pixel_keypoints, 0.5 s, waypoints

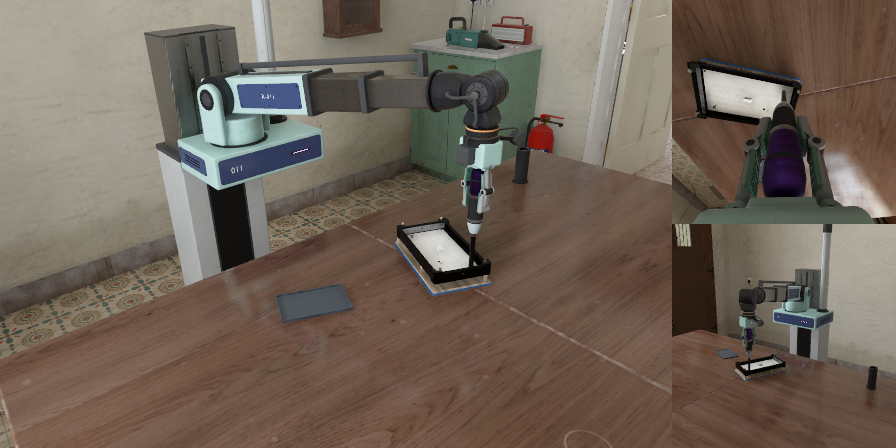R 290 -47 1126, 4 90 44, 47 37 -80, 32. Base. Camera 658, -5 -89 -44

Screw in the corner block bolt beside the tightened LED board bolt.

R641385500631463498644473505 B500500500
